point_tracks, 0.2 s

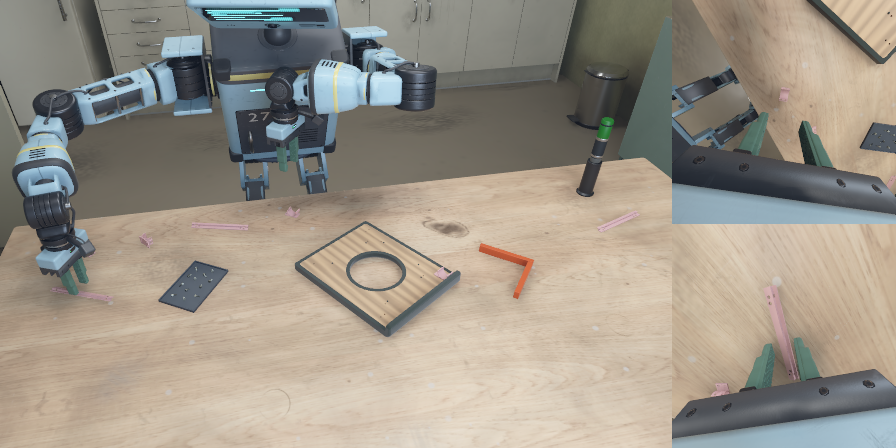R -592 137 1227, 2 80 60, -23 59 -78, 28. L -122 -161 1388, 2 80 61, -44 55 -71, 44. Base. Camera 876, -1 -80 -60
0: (59.9, 242.2, 1.155)
1: (83.2, 276.0, 1.246)
2: (70.3, 290.2, 1.208)
10: (284.4, 118.4, 1.316)
11: (281.5, 166.5, 1.366)
12: (294.0, 155.1, 1.411)
base: (0.000, 0.000, 0.000)

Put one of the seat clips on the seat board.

0: (59.9, 242.2, 1.155)
1: (83.1, 276.0, 1.246)
2: (70.3, 290.2, 1.208)
10: (284.9, 123.7, 1.326)
11: (281.9, 171.3, 1.375)
12: (294.3, 159.9, 1.421)
